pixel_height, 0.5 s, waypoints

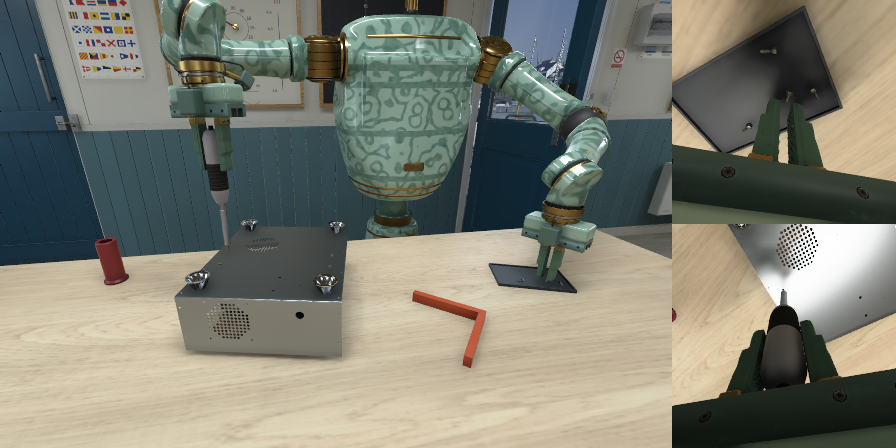R -205 87 535, 0 100 -1, 94 -1 -34, 31. L 443 337 589, 0 100 1, 61 0 -80, 9. Base. Camera 364, 0 35 94, 100 1 0

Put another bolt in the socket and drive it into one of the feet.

R215166270500500500469 L545271028500500500501 B500500500
